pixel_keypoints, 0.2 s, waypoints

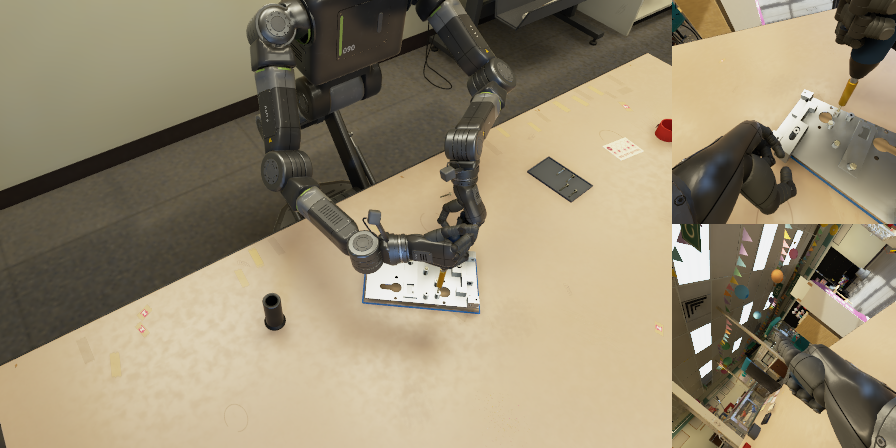R 273 -1 1073, 80 -53 28, 57 52 -64, 0, tips 67 94 79, 22 39 76, 5 34 73, -11 29 68, -28 40 74. L 270 26 1270, -42 65 63, -75 -64 17, 6, tips 18 -32 106, 18 -62 108, 7 -43 74, -10 -40 66, -22 -39 59. Base. Camera 1057, 0 -64 -77

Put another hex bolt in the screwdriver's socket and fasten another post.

R589545498t498501501i500501496m500501494r500502495l500500497 L641463500t500501500i501500500m500500499r500500500l500500500 B500500500
